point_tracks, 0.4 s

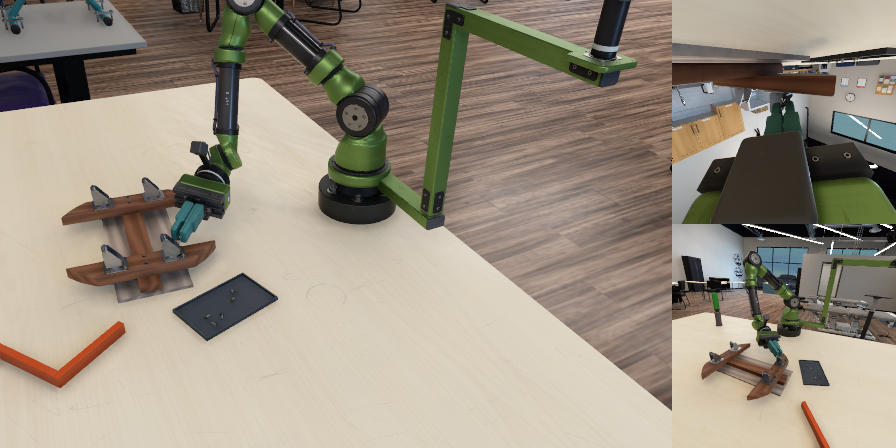R -276 14 1083, -24 69 -69, 96 25 -9, 6. Camera 674, 3 -84 -54
0: (206.1, 187.2, 1.165)
1: (173.1, 228.8, 1.084)
2: (186.8, 232.5, 1.082)

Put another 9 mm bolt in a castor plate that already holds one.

0: (205.8, 188.3, 1.165)
1: (174.3, 230.6, 1.084)
2: (184.9, 233.4, 1.082)
